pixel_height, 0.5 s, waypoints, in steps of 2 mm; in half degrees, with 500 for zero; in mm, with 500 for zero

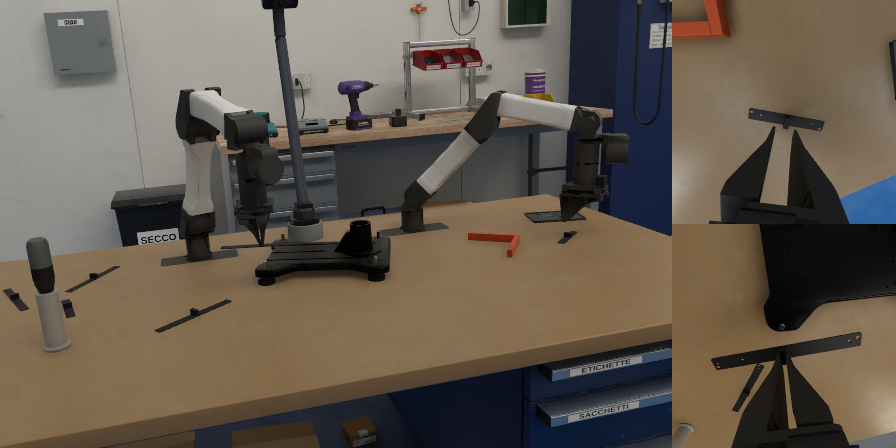R -191 377 1333, 1 100 0, 100 -1 0, 7. L 564 434 1558, -2 100 -1, 61 2 79, 22. Camera 1251, -2 26 97, 100 6 0

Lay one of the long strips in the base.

R293241425501509501493 L565216408500500500500
